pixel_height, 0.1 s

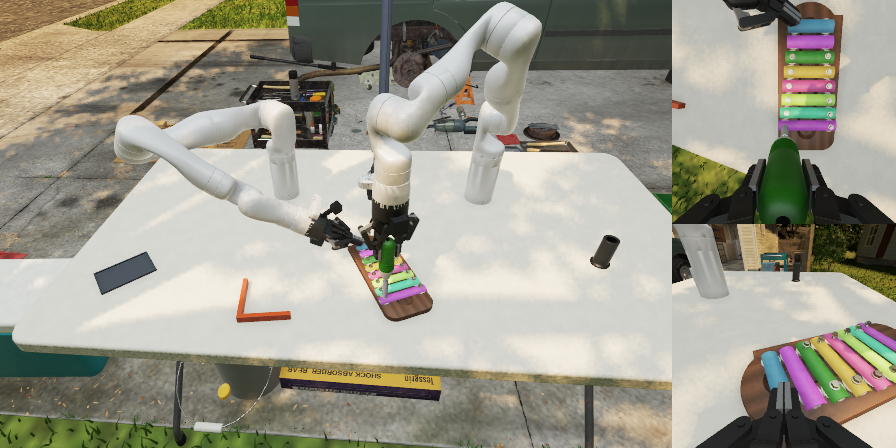R 30 746 857, 89 46 -1, -1 0 -100, 0. L 94 599 655, 0 100 0, 94 0 33, 36. Camera 790, -2 62 78, 100 3 0

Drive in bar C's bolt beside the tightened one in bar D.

R354241038500500502500 L386248190500500500490
